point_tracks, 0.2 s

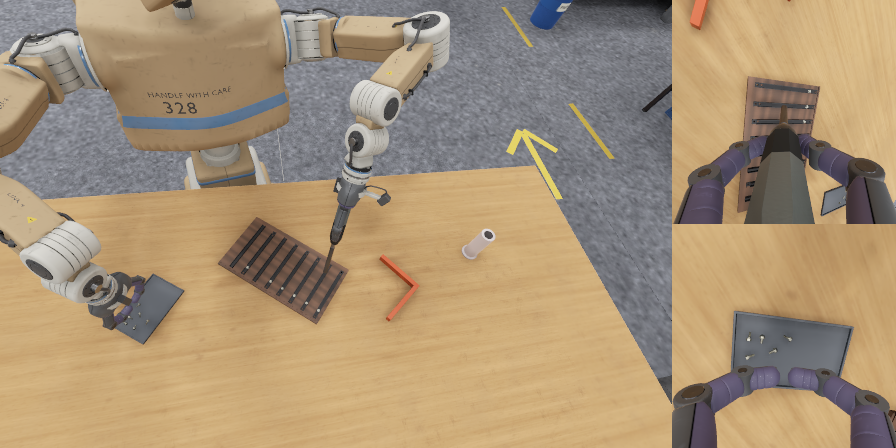R -466 186 776, -13 41 90, 35 -83 43, 6, tips 0 -12 130, 0 11 131. L 4 18 803, -25 79 56, -23 52 -82, 23, tips 0 19 145, 0 -20 146. Base. Camera 1637, 12 -49 -86
0: (107.6, 292.5, 0.668)
1: (129.0, 309.4, 0.771)
2: (135.9, 298.9, 0.782)
3: (0.000, -0.012, 0.130)
4: (0.000, 0.011, 0.131)
10: (350.3, 187.9, 0.736)
11: (334.6, 235.6, 0.785)
12: (338.6, 226.0, 0.821)
13: (0.000, 0.019, 0.145)
14: (0.000, -0.020, 0.146)
base: (0.000, 0.000, 0.000)

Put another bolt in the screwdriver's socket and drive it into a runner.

0: (110.8, 298.6, 0.666)
1: (129.9, 313.2, 0.770)
2: (140.2, 304.7, 0.780)
10: (350.6, 187.8, 0.735)
11: (335.6, 233.7, 0.791)
12: (338.2, 227.6, 0.814)
13: (0.000, -0.004, 0.134)
14: (0.000, 0.014, 0.129)
